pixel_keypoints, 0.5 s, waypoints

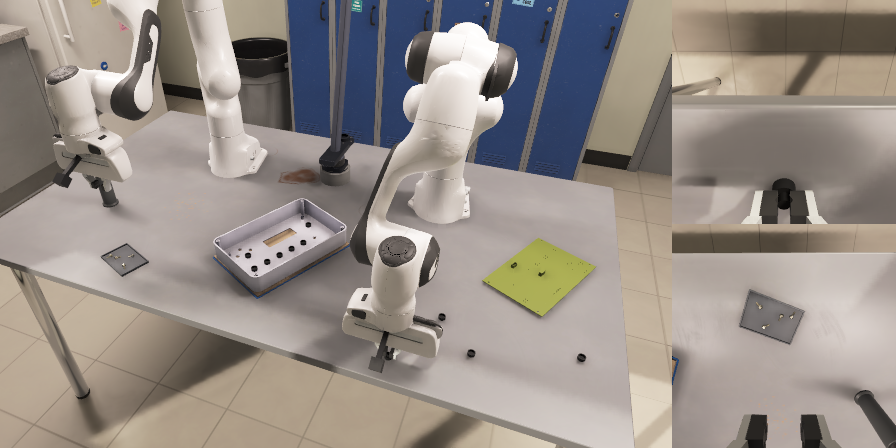R -584 -97 1253, 1 80 60, -93 -21 30, 22. L 112 272 1080, 1 80 60, -93 -21 30, 8. Camera 880, -1 -81 -59

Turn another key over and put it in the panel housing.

R248362490271431490257427490 L556616487547674488555678490
